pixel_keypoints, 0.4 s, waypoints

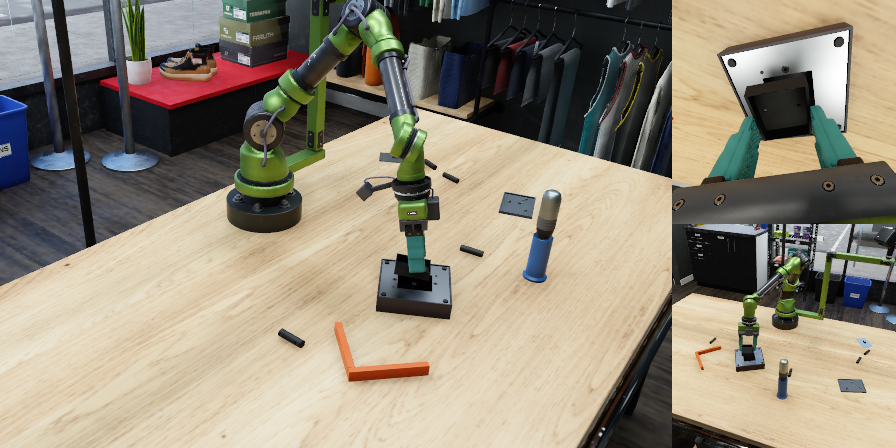R 150 63 1257, 11 93 36, 13 -37 92, 55. Camera 732, 5 -88 -48

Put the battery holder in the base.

R577463506582564510581542503
